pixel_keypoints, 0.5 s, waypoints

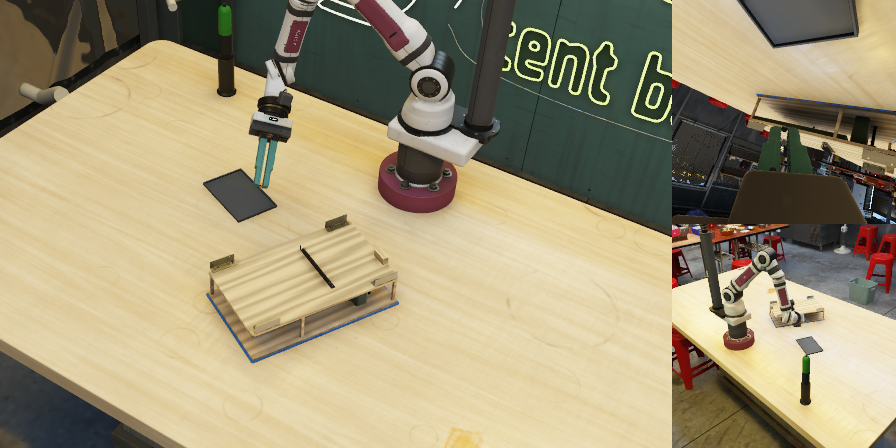R -149 -86 1892, -14 95 -28, 95 20 22, 6. Camera 1301, 5 -75 -66

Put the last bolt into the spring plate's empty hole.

R425354443429447461436446466
